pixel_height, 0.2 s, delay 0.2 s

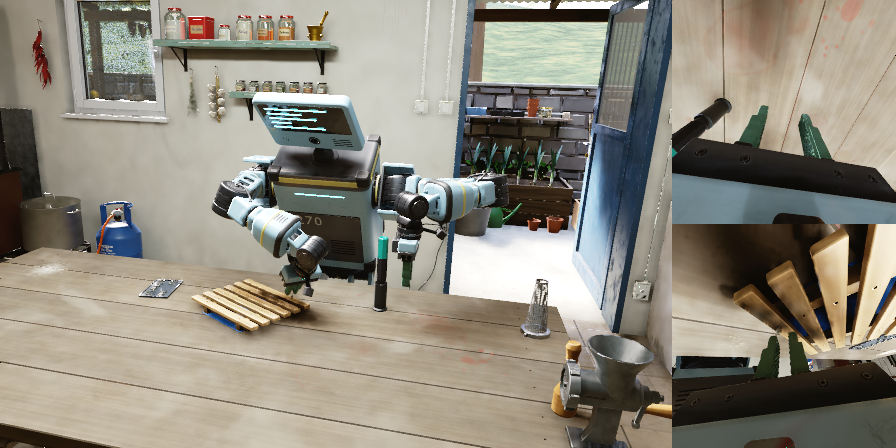R -120 622 1501, -32 78 54, -86 0 -51, 14. L 211 520 1358, 0 100 0, -24 0 -97, 44. Base. Camera 691, 1 26 97, 100 -3 0

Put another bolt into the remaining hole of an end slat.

R274281085489490483499 L406277172 B500500500
